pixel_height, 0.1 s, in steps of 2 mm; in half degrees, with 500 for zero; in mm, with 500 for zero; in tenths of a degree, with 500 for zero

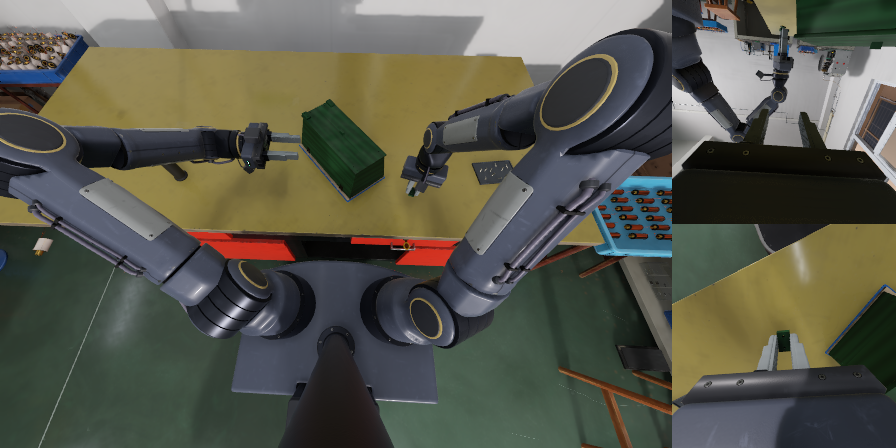R 243 611 374, 0 100 0, -94 0 33, 17. L -106 453 405, 100 1 -5, 5 0 100, 43. Base. Camera 1470, 0 92 39, 100 0 0

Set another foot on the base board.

R401179446500476500483 L294146508500500500500 B500500500
